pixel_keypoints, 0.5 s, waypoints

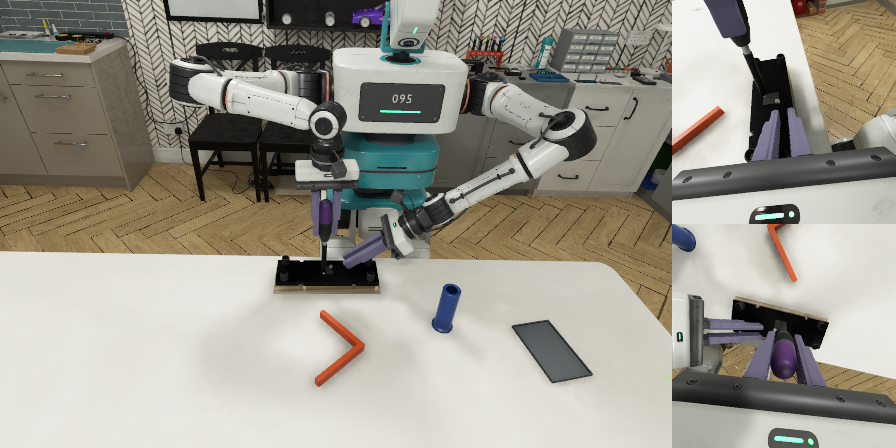R -25 12 913, -4 82 57, -99 4 -12, 31. L 33 92 1017, -81 49 32, -3 -58 82, 14. Base. Camera 718, 4 -81 -58

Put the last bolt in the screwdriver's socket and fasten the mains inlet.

R490440503497508502479509503 L552520501511547501512560501 B500500500
